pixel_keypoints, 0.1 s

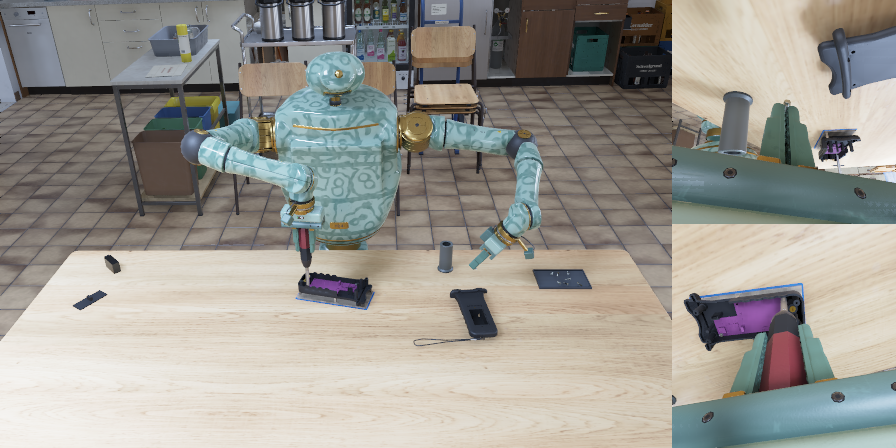R -85 63 1762, 4 86 51, -98 -7 19, 30. L 396 114 1822, -52 64 56, -51 29 -81, 2. Base. Camera 1078, -4 -87 -48

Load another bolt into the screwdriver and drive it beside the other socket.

R466475500472532501465532498 L656523498624560499627559495 B500500500
